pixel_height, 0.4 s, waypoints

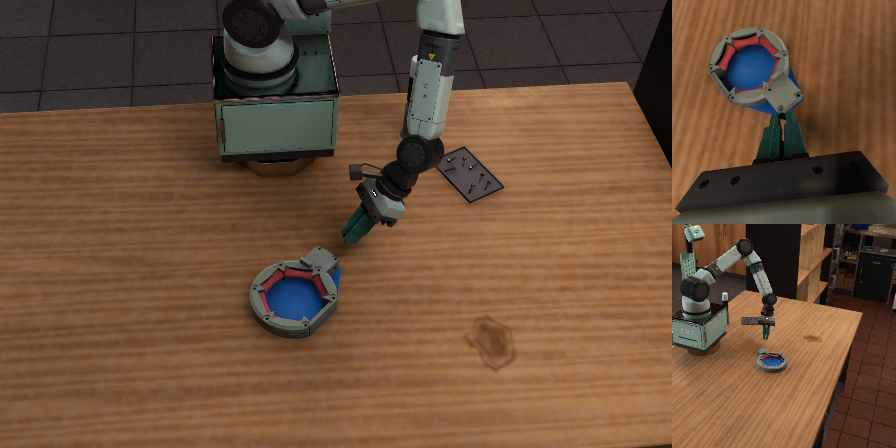R 83 1342 1158, -54 82 -21, -37 0 93, 8. Camera 1429, 3 75 66, 100 -4 0

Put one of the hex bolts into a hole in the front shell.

R342246062496500508492
